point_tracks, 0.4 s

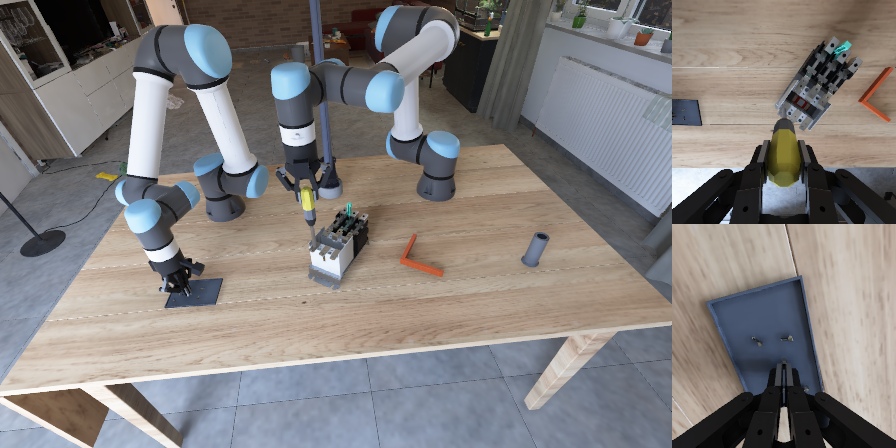R -443 189 939, 5 77 64, -21 63 -75, 2. L -73 -77 810, 6 75 66, 100 -10 2, 30. Camera 760, -6 -76 -65
0: (167.6, 258.8, 0.862)
1: (185.5, 284.6, 0.947)
2: (181.3, 290.4, 0.930)
10: (299.7, 149.5, 0.731)
11: (315.9, 191.5, 0.810)
12: (296.1, 193.4, 0.809)

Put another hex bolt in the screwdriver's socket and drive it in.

0: (164.6, 253.7, 0.850)
1: (182.9, 280.4, 0.934)
2: (179.0, 285.8, 0.919)
10: (300.1, 151.5, 0.734)
11: (310.2, 193.6, 0.813)
12: (302.3, 194.3, 0.813)
